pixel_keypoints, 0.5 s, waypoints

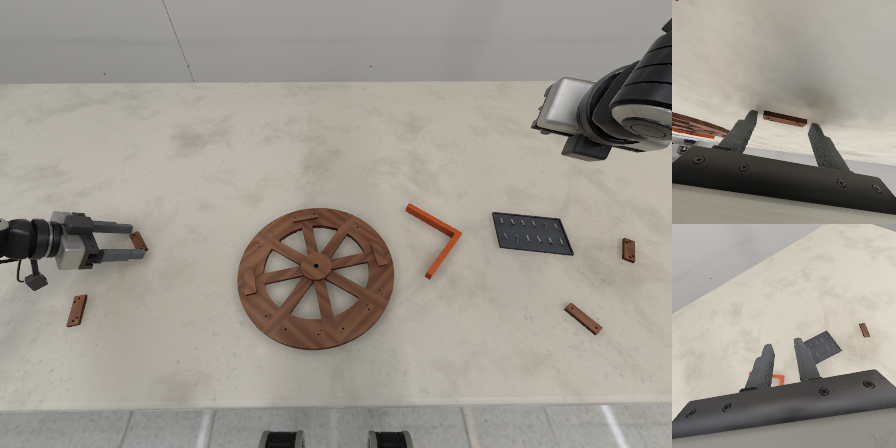R 312 -129 412, 31 -15 94, 91 32 -25, 29. L -430 36 635, 55 7 83, -63 -62 47, 71. Base. Head 0 53. Camera 546, 0 -60 -80

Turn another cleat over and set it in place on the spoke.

R775331500 L220521494290508487300538504 B500500500 E500500
